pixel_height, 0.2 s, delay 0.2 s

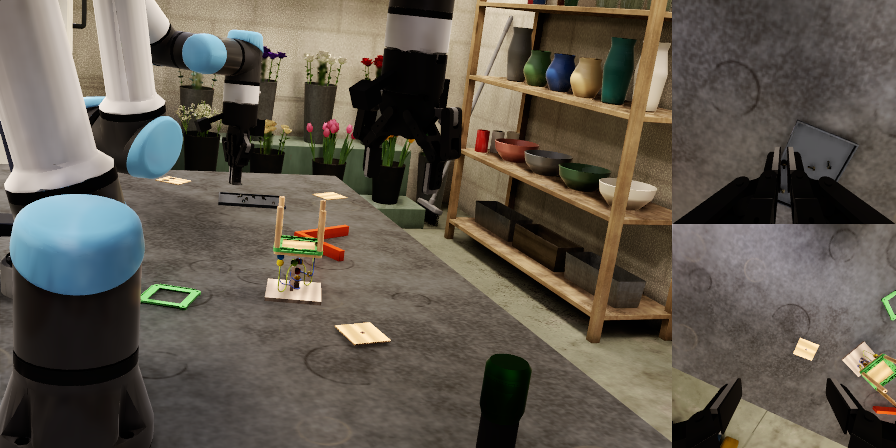R 98 189 955, 0 100 0, -72 0 69, 85. L -182 364 1691, 0 100 -9, -48 8 87, 6. Camera 439, 3 26 97, 100 -10 0

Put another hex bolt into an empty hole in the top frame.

R400174250500500500500 L248168105472472505494
